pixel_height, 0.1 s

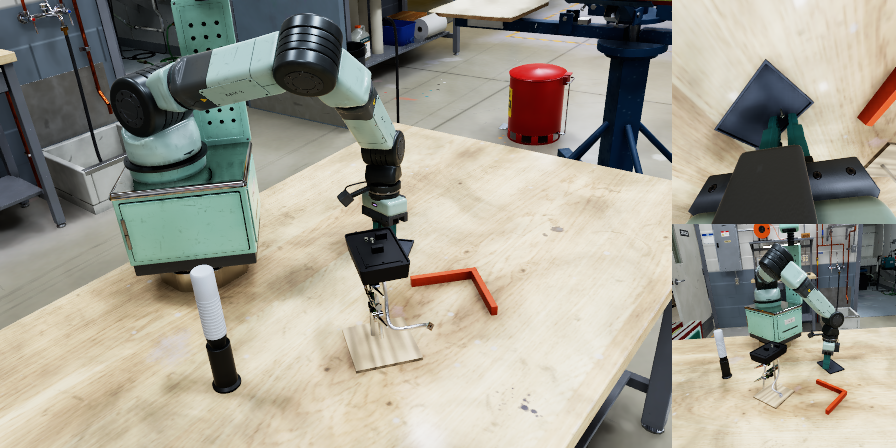R 44 709 1141, -4 99 -13, 56 -8 -82, 14. Camera 727, -4 49 87, 100 9 0

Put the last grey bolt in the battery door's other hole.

R384248018500501499495
